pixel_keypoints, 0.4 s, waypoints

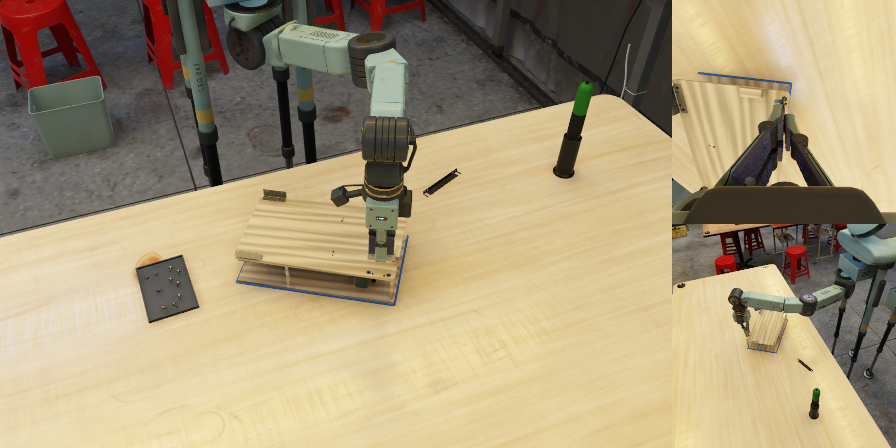R 80 49 1154, 2 72 69, -11 69 -72, 0. Base. Camera 1713, -3 -73 -68

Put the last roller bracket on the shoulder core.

R548468497547537498544552495
